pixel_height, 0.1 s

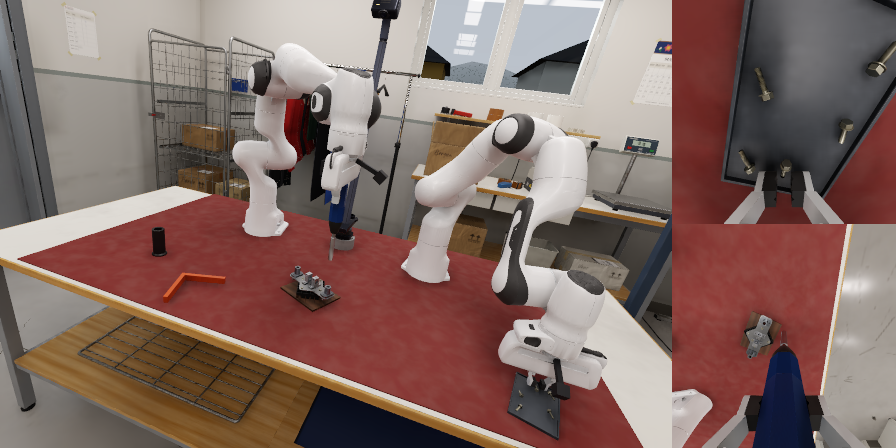R 37 215 779, 0 100 0, -31 0 -95, 34. L 561 557 596, 0 100 0, -95 -1 31, 11. Camera 576, 5 35 94, 99 -13 0

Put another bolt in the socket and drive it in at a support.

R338195362500500500490 L536382017500500500500
